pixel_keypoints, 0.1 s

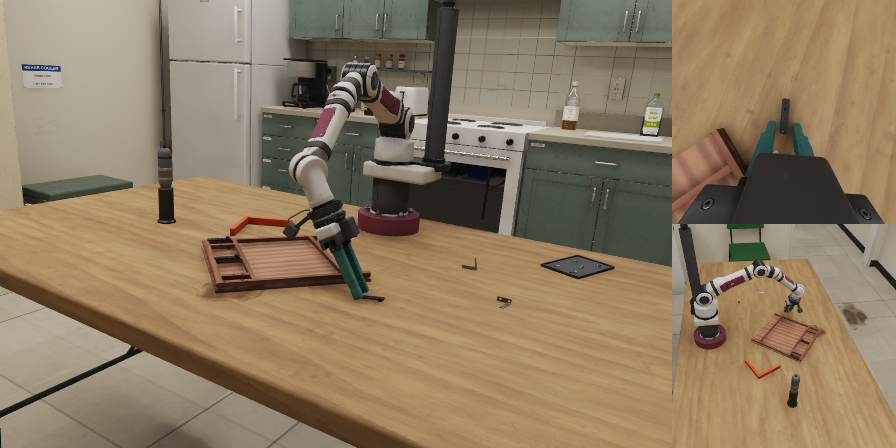R 44 124 1042, 39 92 8, -35 23 -91, 24. Camera 406, 5 -96 -26

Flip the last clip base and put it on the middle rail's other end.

R498512501
